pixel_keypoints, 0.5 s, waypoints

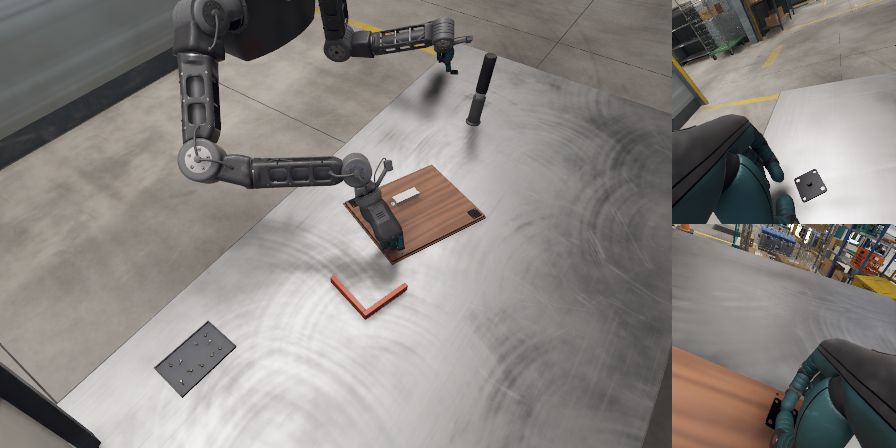R 143 48 1187, 19 56 81, 44 69 -58, 0, tips 18 39 106, 19 55 107, 7 45 63, -10 43 56. L 410 -569 1715, 21 65 73, -10 76 -64, 7, tips 18 -32 106, 18 -63 108, 6 -44 74, -10 -41 66. Base. Camera 962, 0 -65 -76

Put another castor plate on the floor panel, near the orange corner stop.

R552492497554528498559536498t500505497i501494497m500500501r500500500 L609221500611270500610264500t500500500i500500500m500501500r500499500 B500500500
